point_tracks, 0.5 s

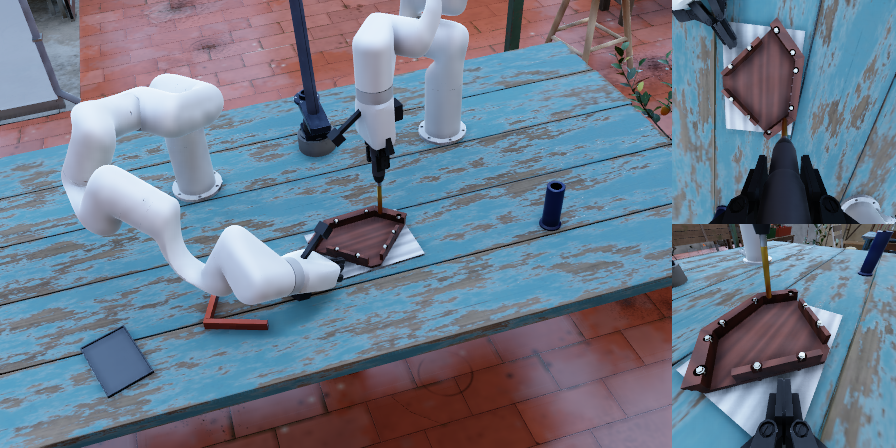R -2 90 1524, 59 -8 80, 76 39 -52, 0. L 90 -147 1537, 8 75 66, -43 -57 70, 33. Camera 1113, -7 -74 -67
0: (298.4, 272.8, 1.428)
1: (330.5, 263.1, 1.529)
2: (337.6, 267.1, 1.519)
10: (374.3, 106.9, 1.458)
11: (371.1, 148.3, 1.556)
12: (382.7, 160.8, 1.519)

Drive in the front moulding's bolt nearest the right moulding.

0: (298.4, 275.3, 1.435)
1: (330.2, 266.1, 1.536)
2: (337.2, 270.1, 1.526)
10: (368.2, 99.3, 1.443)
11: (369.1, 145.2, 1.529)
12: (373.4, 149.9, 1.515)
